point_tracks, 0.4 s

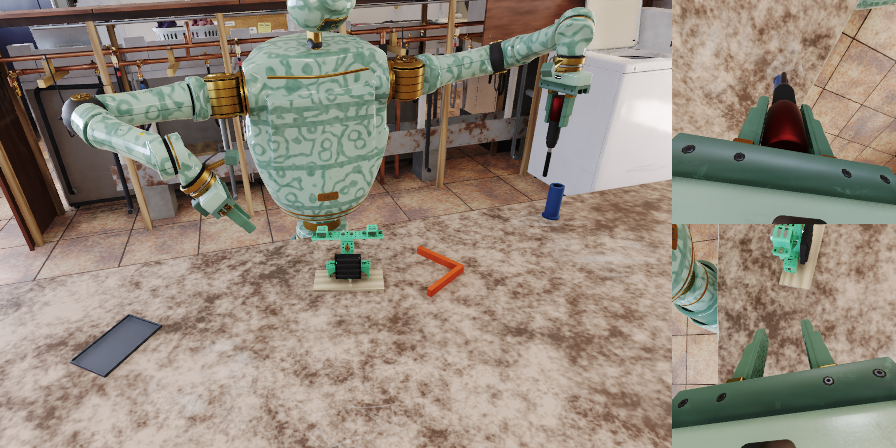R -192 -5 937, 57 58 58, 38 44 -81, 40. L 555 -262 1100, 4 87 49, -38 -44 81, 36. Base. Camera 1392, -5 -87 -49
0: (204.0, 185.4, 0.867)
1: (242.6, 214.8, 0.961)
2: (248.7, 227.0, 0.912)
10: (565.9, 69.1, 1.041)
11: (546.8, 116.1, 1.123)
12: (564.4, 121.6, 1.078)
base: (0.000, 0.000, 0.000)

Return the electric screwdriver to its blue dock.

0: (204.1, 185.3, 0.868)
1: (242.7, 214.7, 0.962)
2: (248.7, 226.9, 0.913)
10: (581.1, 76.7, 1.077)
11: (567.4, 123.7, 1.143)
12: (573.8, 125.6, 1.126)
